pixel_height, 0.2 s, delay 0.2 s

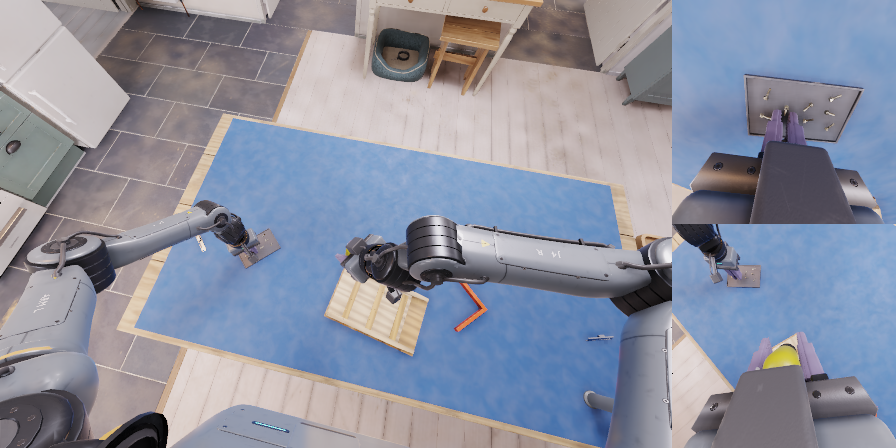R 30 604 160, -35 87 35, 70 0 72, 37. L -311 910 248, 2 100 -3, 88 0 48, 10. Base. Camera 933, 0 93 36, 100 0 0

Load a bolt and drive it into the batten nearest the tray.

R347251329500500500464 L252250014500500500490 B500500500
